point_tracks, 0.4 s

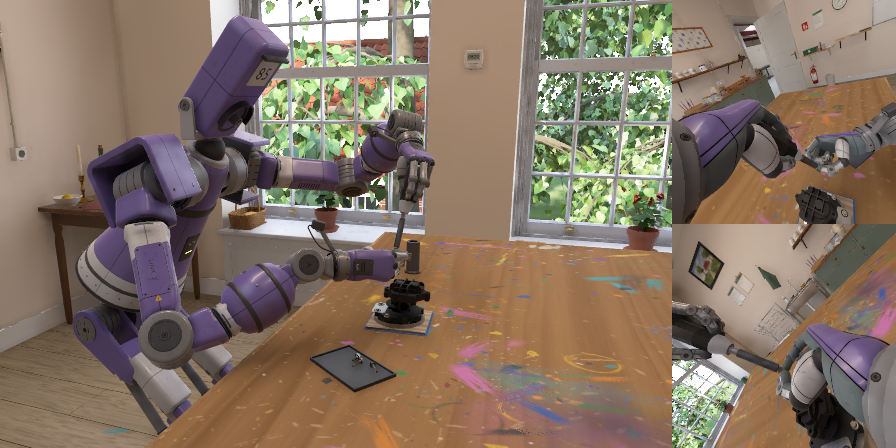R 135 64 1169, 57 -9 82, 82 12 -56, 0, tips 17 39 106, 19 54 107, 6 45 62, -10 43 56. L 158 -59 1178, -15 98 -12, -34 7 94, 21, tips 16 -30 123, 25 -67 125, 6 -65 124, -10 -43 56. Base. Camera 1256, -1 -97 -22
0: (368.3, 260.7, 1.071)
1: (392.9, 251.9, 1.174)
2: (401.1, 253.2, 1.163)
3: (0.017, 0.039, 0.106)
4: (0.019, 0.054, 0.107)
5: (0.006, 0.045, 0.062)
6: (-0.010, 0.043, 0.056)
10: (414.4, 143.4, 1.193)
11: (402.6, 197.0, 1.198)
12: (411.3, 194.9, 1.159)
13: (0.016, -0.030, 0.123)
14: (0.025, -0.067, 0.125)
15: (0.006, -0.065, 0.124)
16: (-0.010, -0.043, 0.056)
base: (0.000, 0.000, 0.000)

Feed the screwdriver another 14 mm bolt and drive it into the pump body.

0: (368.4, 260.4, 1.071)
1: (393.0, 251.7, 1.175)
2: (401.1, 253.0, 1.164)
3: (0.019, 0.045, 0.103)
4: (0.020, 0.048, 0.104)
6: (-0.010, 0.042, 0.056)
10: (413.8, 143.4, 1.191)
11: (405.6, 197.0, 1.189)
12: (407.6, 195.0, 1.163)
13: (0.021, -0.068, 0.105)
14: (0.020, -0.045, 0.116)
15: (0.005, -0.050, 0.117)
16: (-0.010, -0.042, 0.056)
